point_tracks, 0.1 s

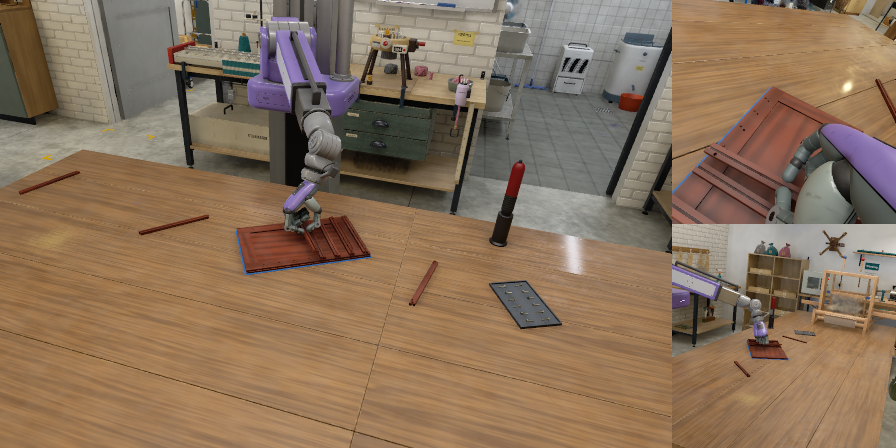R -76 26 1178, 26 92 30, -93 32 -19, 0, tips 18 37 104, 19 58 104, 7 33 76, -8 29 68, -17 31 61. Base. Camera 663, 5 -85 -52
0: (292.3, 189.2, 1.143)
1: (309.3, 231.8, 1.180)
2: (302.0, 234.3, 1.176)
3: (0.018, 0.037, 0.104)
4: (0.019, 0.058, 0.104)
5: (0.007, 0.033, 0.076)
6: (-0.008, 0.029, 0.068)
7: (-0.017, 0.031, 0.061)
base: (0.000, 0.000, 0.000)

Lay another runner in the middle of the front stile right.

0: (288.8, 190.8, 1.140)
1: (305.7, 233.6, 1.176)
2: (298.2, 236.1, 1.173)
3: (0.017, 0.040, 0.101)
4: (0.020, 0.055, 0.102)
5: (0.007, 0.033, 0.075)
6: (-0.009, 0.029, 0.067)
7: (-0.016, 0.031, 0.061)
